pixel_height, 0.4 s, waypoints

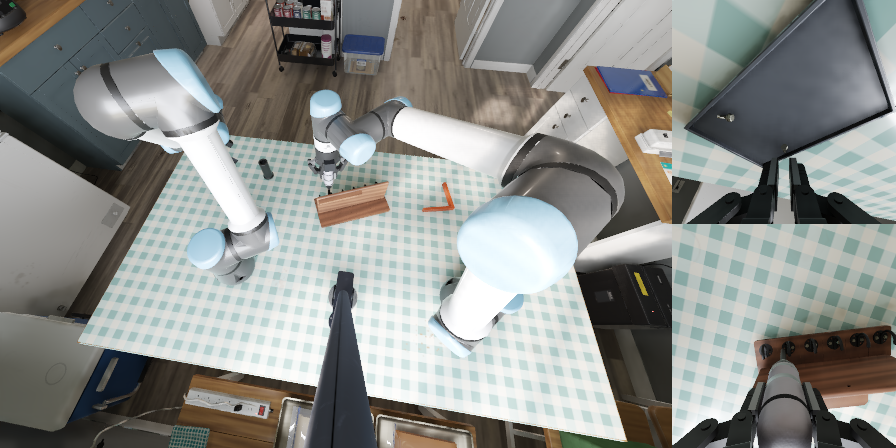R -27 650 501, 0 100 2, 99 0 15, 35. L -586 799 702, -46 87 -20, 41 0 -91, 10. Camera 842, 0 91 42, 100 0 0

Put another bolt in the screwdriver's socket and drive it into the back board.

R328174187500500500491 L207160031500499500500
